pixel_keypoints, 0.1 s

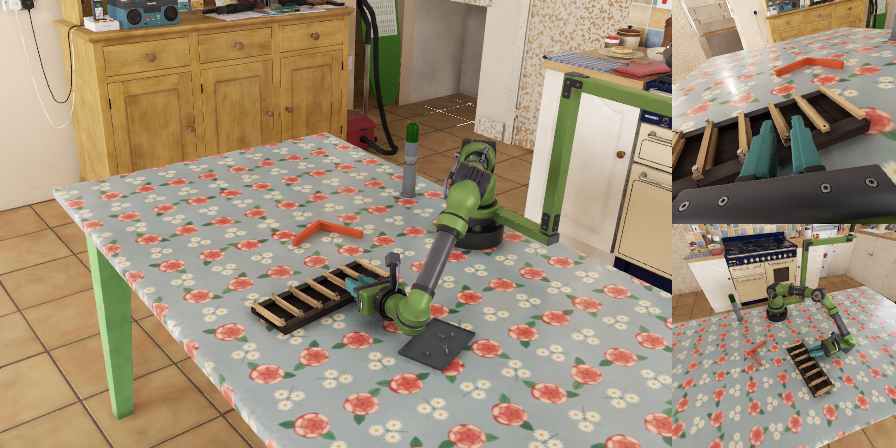R 44 129 1523, -46 -21 86, 88 -19 43, 20. Camera 814, 2 -90 -43

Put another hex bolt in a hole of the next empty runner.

R548612500510590499528583501
